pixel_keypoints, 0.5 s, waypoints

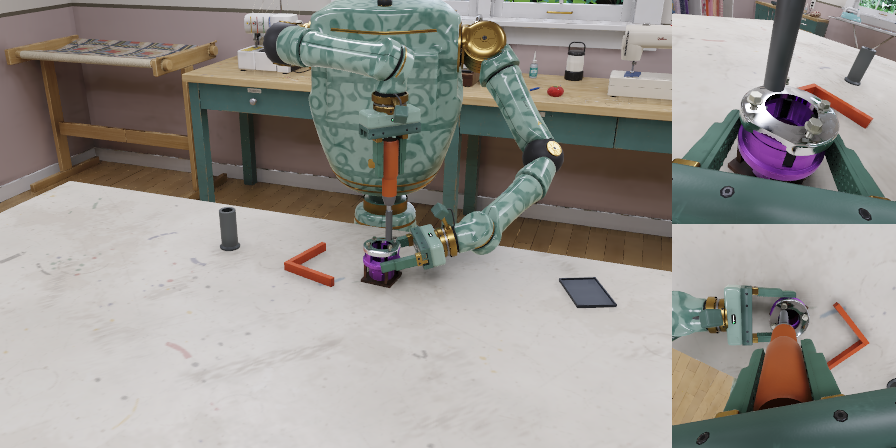R 105 -108 1378, 2 91 40, -92 17 -34, 34. L 100 70 1474, -97 24 0, -9 -40 91, 80. Base. Camera 705, -1 -92 -40

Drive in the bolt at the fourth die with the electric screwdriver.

R553330493558418489549421497 L601527500542535497549562504 B500500500
